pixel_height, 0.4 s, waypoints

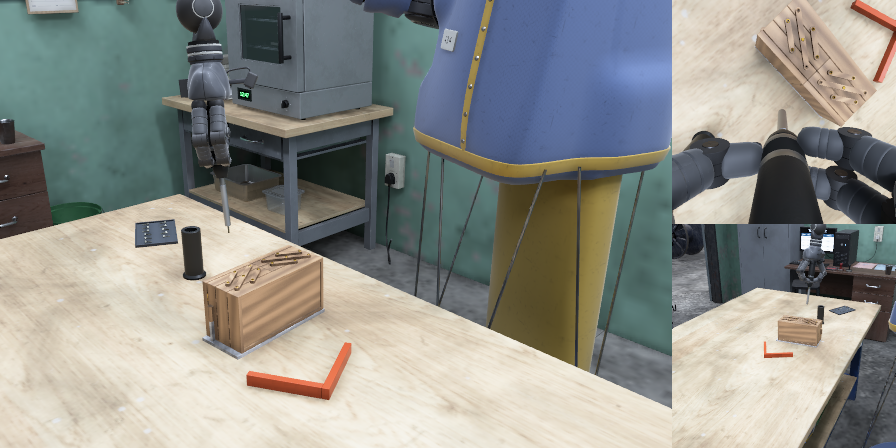R -206 320 1099, 9 98 -17, 3 -18 -98, 18, tips 0 -24 159, 15 18 160, -15 14 160. Base. Camera 593, 0 37 93, 100 0 0

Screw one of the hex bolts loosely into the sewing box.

R237178270514499509485t500513494i500486492m500489493
